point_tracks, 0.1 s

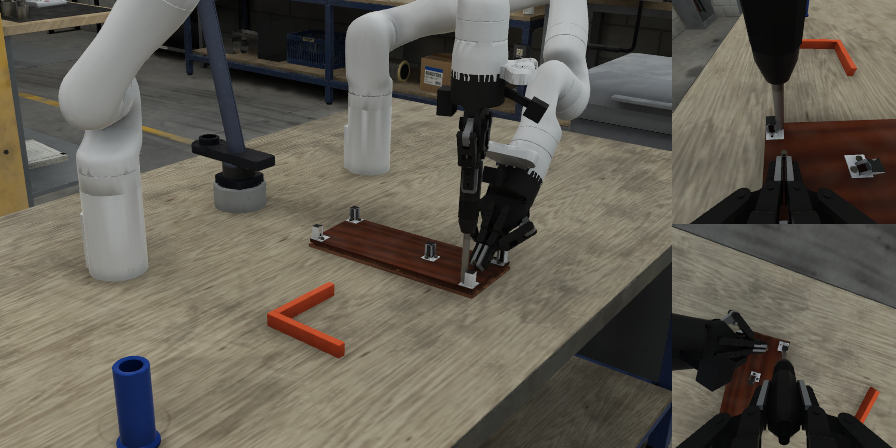R 195 -74 1169, 0 92 38, -35 36 -87, 28. L 229 47 1277, -45 86 -23, -77 -25 58, 2. Camera 571, 1 -92 -38
0: (476.9, 88.3, 1.123)
1: (474.9, 166.1, 1.190)
2: (468.0, 176.2, 1.148)
10: (512.5, 187.6, 1.304)
11: (475.7, 251.3, 1.283)
12: (488.0, 255.0, 1.271)

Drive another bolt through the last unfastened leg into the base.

0: (476.4, 91.2, 1.125)
1: (472.6, 171.6, 1.179)
2: (469.8, 175.9, 1.162)
10: (512.2, 188.3, 1.305)
11: (476.0, 252.2, 1.283)
12: (487.2, 255.7, 1.272)
